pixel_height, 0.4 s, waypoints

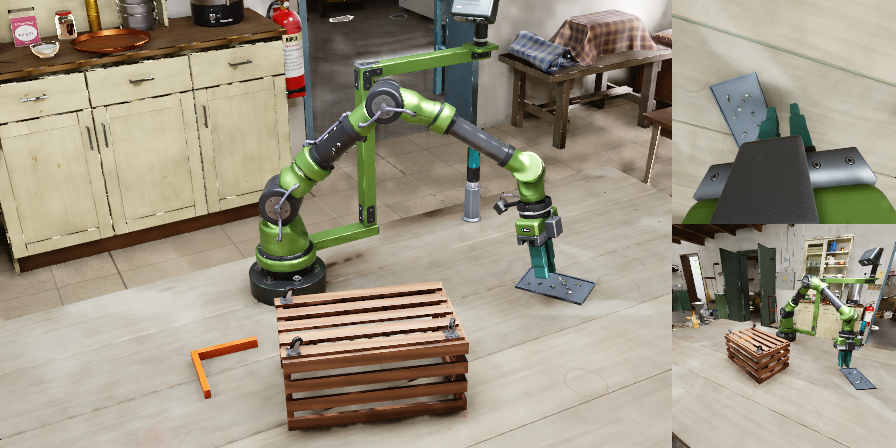R 391 894 1493, 19 97 -16, -62 -1 -78, 18. Camera 981, -2 46 89, 100 4 0

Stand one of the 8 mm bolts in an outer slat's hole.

R554266063496535496496
